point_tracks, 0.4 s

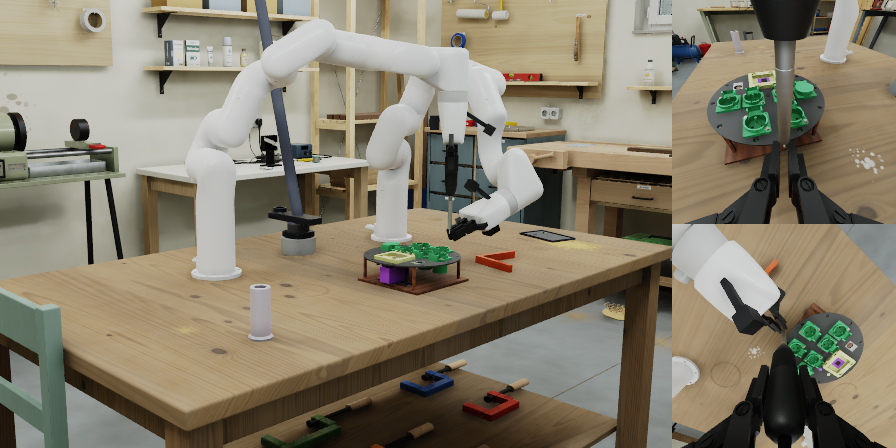R 292 -156 2030, 1 99 17, -18 16 -97, 31. L 313 19 2074, -81 45 -38, -49 -16 86, 8. Camera 498, 0 -98 -18
0: (451.7, 113.3, 2.010)
1: (451.2, 160.4, 2.055)
2: (450.3, 162.2, 2.006)
10: (490.8, 209.7, 2.120)
11: (453.2, 229.4, 2.086)
12: (460.0, 231.2, 2.062)

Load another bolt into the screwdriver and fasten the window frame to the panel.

0: (450.3, 109.8, 2.003)
1: (449.6, 157.7, 2.032)
2: (449.2, 158.4, 2.013)
10: (494.9, 207.1, 2.128)
11: (457.5, 226.8, 2.094)
12: (464.5, 228.6, 2.069)
